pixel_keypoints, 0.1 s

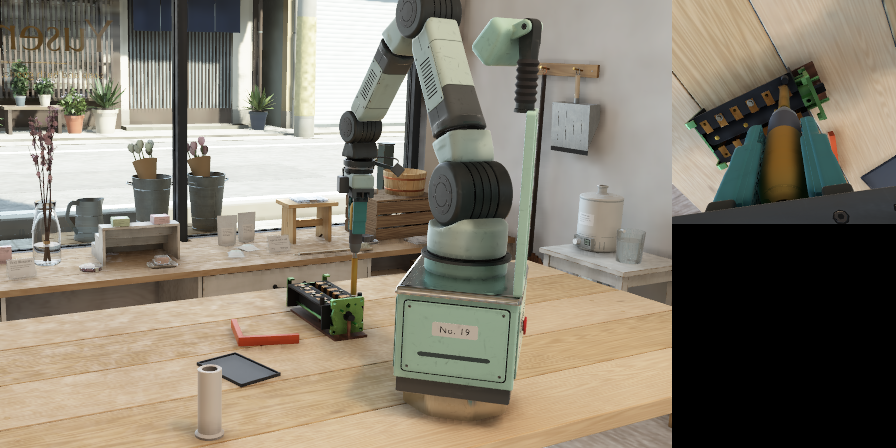R 47 6 1931, -3 98 20, 20 20 -96, 30. Camera 623, 3 -98 -20

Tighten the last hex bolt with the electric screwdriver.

R522424500517501498521506503
